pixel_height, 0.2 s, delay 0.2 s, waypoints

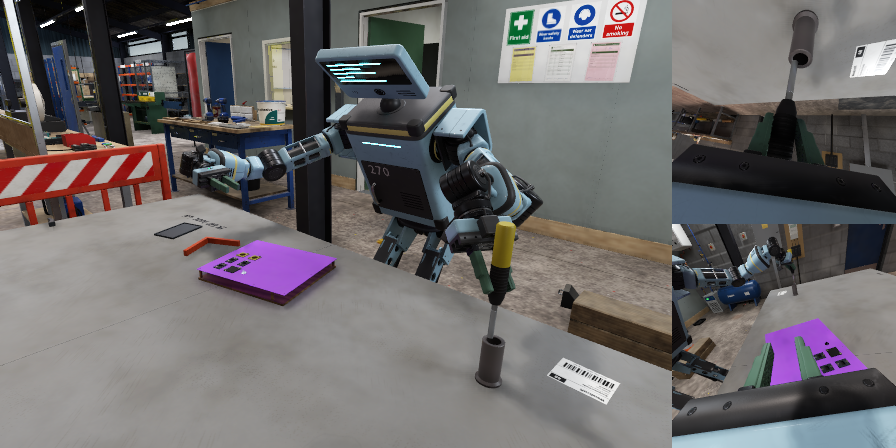R -327 299 1232, 76 24 -60, -62 0 -79, 30. L 277 324 627, 14 69 -71, 98 0 19, 30. Base. Camera 523, 0 32 95, 100 0 0

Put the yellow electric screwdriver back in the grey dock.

R230186224500500500500 L496285196500500500470 B500500500
